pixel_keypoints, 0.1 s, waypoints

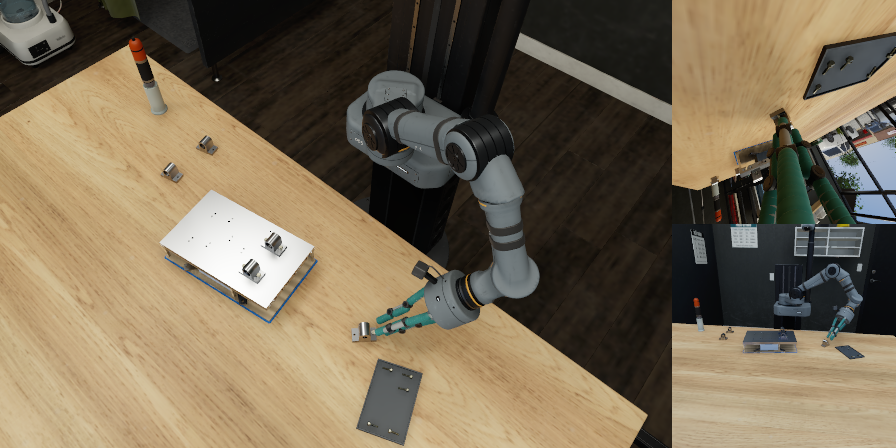R 101 213 1102, -71 42 57, 22 90 -38, 17. Base. Camera 1080, 0 -56 -83

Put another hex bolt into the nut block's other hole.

R595632490547647494546666487 B500500500
